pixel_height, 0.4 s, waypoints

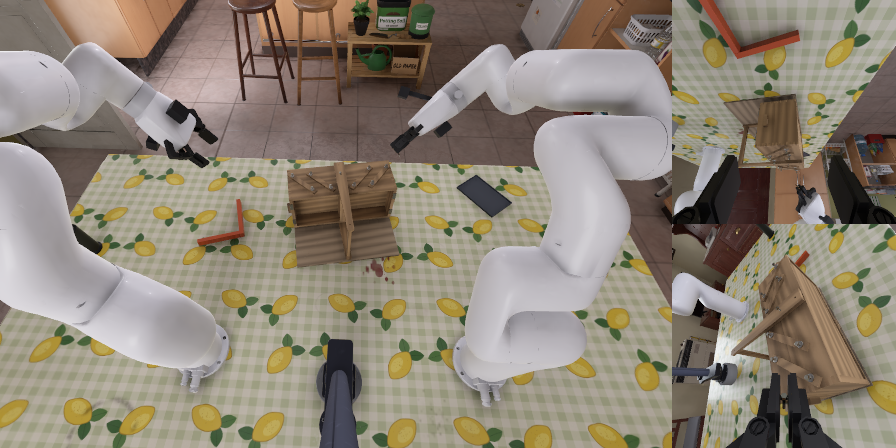R 171 564 631, -75 53 -40, 11 69 72, 6. L -325 540 582, 57 82 -2, 4 0 100, 75. Camera 796, 0 83 55, 100 0 0

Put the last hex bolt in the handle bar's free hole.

R365142231542471553494 L204148256
